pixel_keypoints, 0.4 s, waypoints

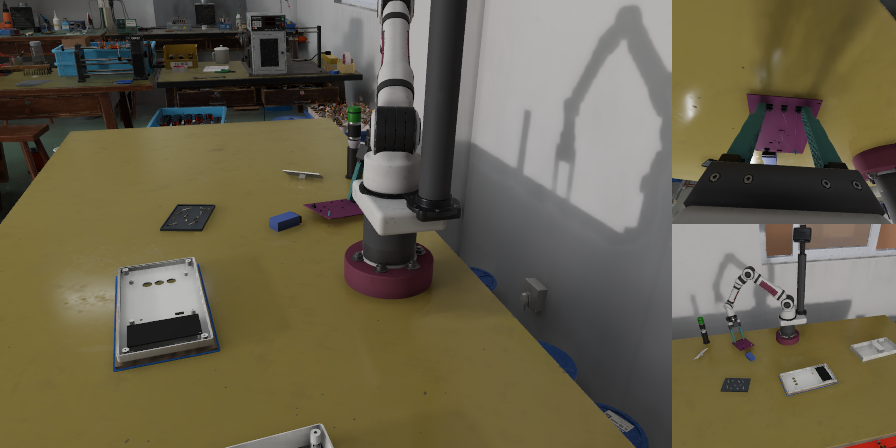R 59 -60 1409, -29 94 18, 60 32 -73, 52. Camera 1303, 0 -91 -41

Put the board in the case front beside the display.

R501343460496410481513419488
